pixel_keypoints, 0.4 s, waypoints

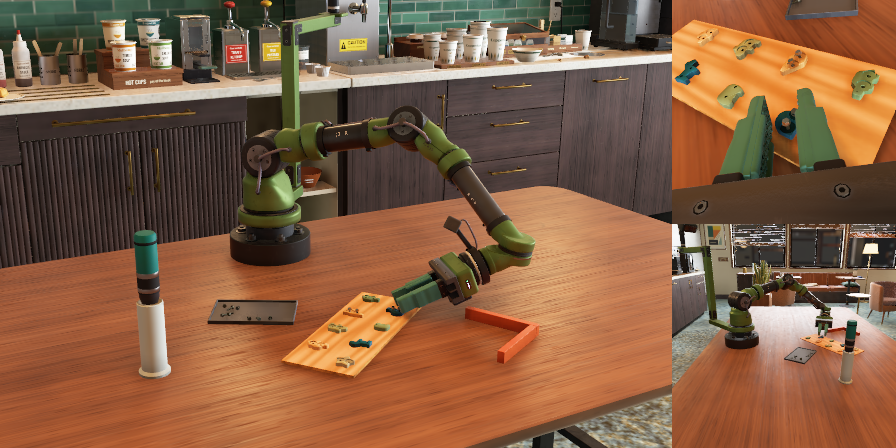R 116 132 1490, -91 41 -8, -21 -30 93, 22. Camera 605, 0 -95 -30

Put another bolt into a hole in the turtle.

R620552499567603484555589486
